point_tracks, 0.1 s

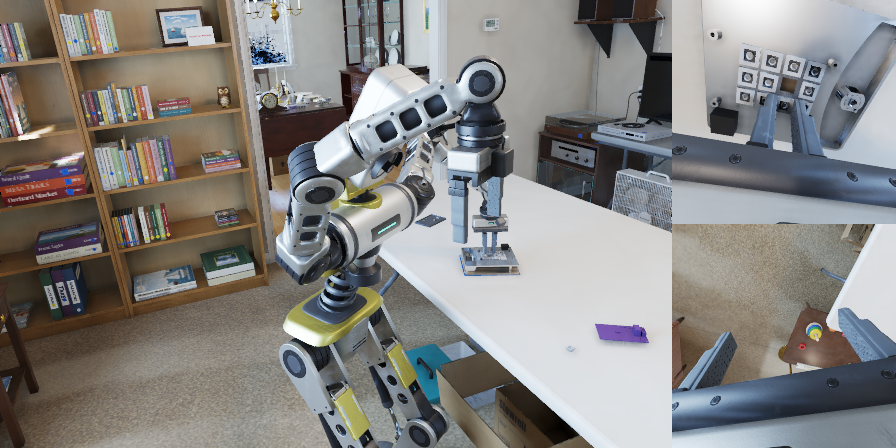R 216 -5 789, 8 92 37, 62 -34 70, 110. L 522 87 1764, 8 93 37, -99 4 13, 17. Base. Camera 1580, -8 -93 -37
0: (478.8, 142.4, 0.744)
1: (457.5, 234.9, 0.743)
2: (494.4, 206.3, 0.834)
10: (489.1, 215.7, 1.720)
11: (482.6, 248.7, 1.767)
12: (493.7, 248.3, 1.762)
base: (0.000, 0.000, 0.000)

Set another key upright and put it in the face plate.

0: (478.9, 142.2, 0.744)
1: (457.7, 234.7, 0.743)
2: (494.5, 206.2, 0.835)
10: (489.5, 216.3, 1.721)
11: (480.5, 249.2, 1.768)
12: (495.8, 248.9, 1.762)
